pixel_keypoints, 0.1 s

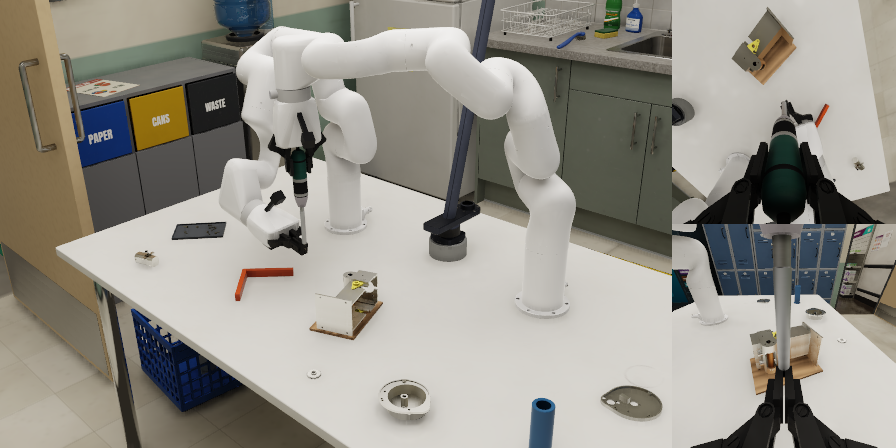R -90 50 1846, 68 44 -58, -73 33 -60, 2. L -84 -138 1740, 5 91 42, -95 18 -27, 33. Camera 953, -5 -91 -42

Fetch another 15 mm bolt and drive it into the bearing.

R430497500467526503455534498 L458330500458407502466406497
